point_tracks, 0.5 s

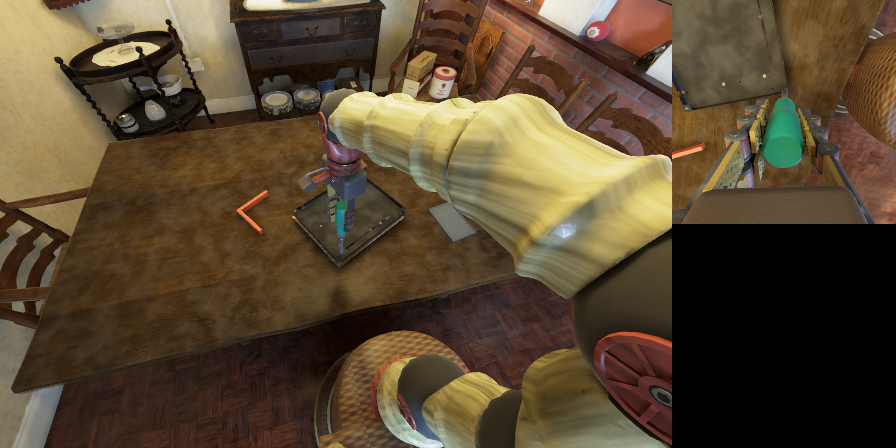R 16 -13 658, 1 57 82, 52 70 -49, 33. Base. Camera 1536, 0 -57 -82
0: (342.4, 183.9, 0.559)
1: (336.0, 210.2, 0.671)
2: (347.7, 225.3, 0.645)
base: (0.000, 0.000, 0.000)

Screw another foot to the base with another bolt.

0: (339.5, 188.4, 0.566)
1: (337.2, 218.3, 0.670)
2: (341.5, 223.9, 0.660)
